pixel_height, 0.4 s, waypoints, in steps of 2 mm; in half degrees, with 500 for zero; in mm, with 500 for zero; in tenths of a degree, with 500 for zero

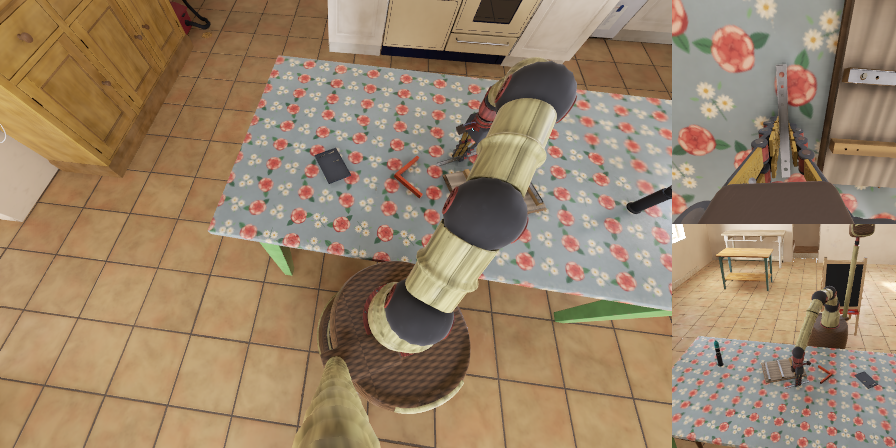R 497 843 671, 0 100 0, 33 0 -94, 14. Base. Camera 1623, 0 92 40, 100 0 0

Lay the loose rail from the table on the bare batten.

R468146421500511500486 B500500500
